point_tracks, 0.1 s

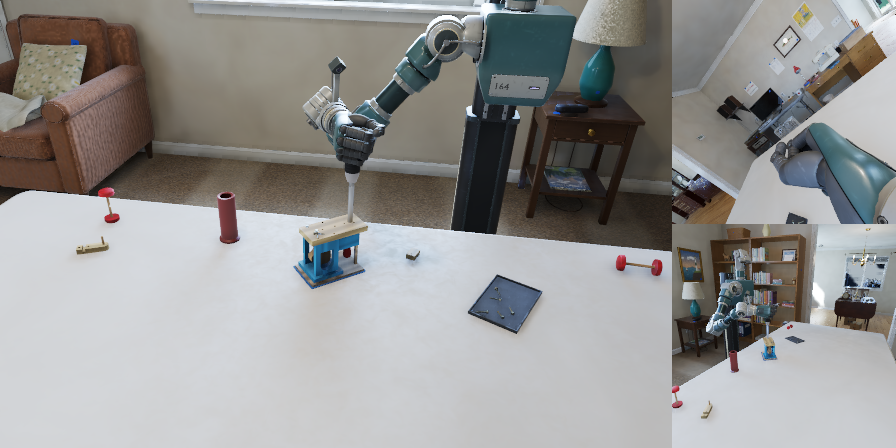R 94 -147 971, 86 36 -36, -49 40 -78, 0, tips 36 66 102, 20 41 65, 5 39 66, -9 33 65, -21 29 64. Base. Camera 662, 1 -86 -51
0: (330.0, 123.5, 1.014)
1: (388.7, 141.2, 0.978)
2: (384.2, 144.2, 0.963)
3: (0.036, 0.066, 0.102)
4: (0.020, 0.041, 0.065)
5: (0.005, 0.039, 0.066)
6: (-0.009, 0.033, 0.065)
7: (-0.021, 0.029, 0.064)
base: (0.000, 0.000, 0.000)

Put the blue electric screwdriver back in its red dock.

0: (330.1, 126.4, 1.016)
1: (388.9, 142.7, 0.979)
2: (384.4, 145.8, 0.964)
3: (0.034, 0.068, 0.101)
4: (0.021, 0.046, 0.055)
5: (0.005, 0.044, 0.054)
6: (-0.010, 0.040, 0.048)
7: (-0.022, 0.040, 0.048)
